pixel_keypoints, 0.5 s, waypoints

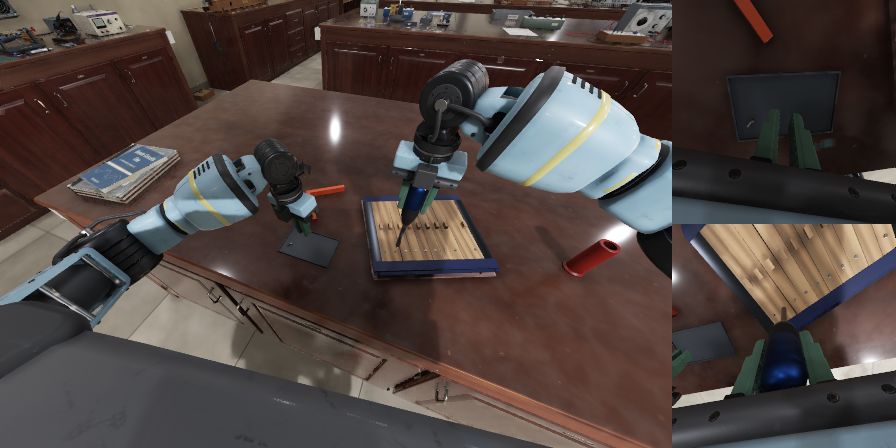R 158 -40 462, 0 65 76, 93 28 -23, 35. L -85 15 590, 16 66 74, 81 34 -48, 12. Base. Head 12 50. Camera 522, 0 -65 -76

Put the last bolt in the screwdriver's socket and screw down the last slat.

R594391498564465496587474501 L446471527457524525452512528 B500500500
